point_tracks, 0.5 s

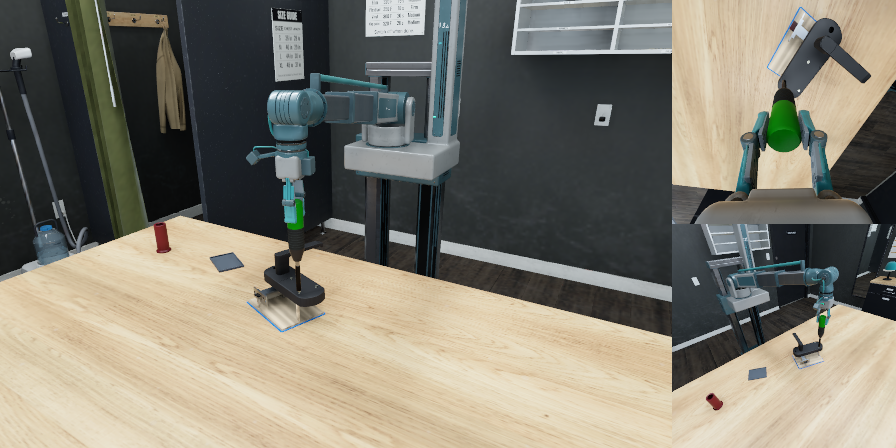R -91 -25 1018, 2 94 35, 29 -34 89, 37. Base. Camera 1378, -2 -93 -35
0: (291.1, 158.6, 0.975)
1: (289.1, 216.0, 0.992)
2: (298.5, 207.7, 1.043)
base: (0.000, 0.000, 0.000)

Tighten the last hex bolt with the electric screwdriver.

0: (291.4, 162.2, 0.978)
1: (290.7, 218.1, 1.003)
2: (297.4, 212.1, 1.039)
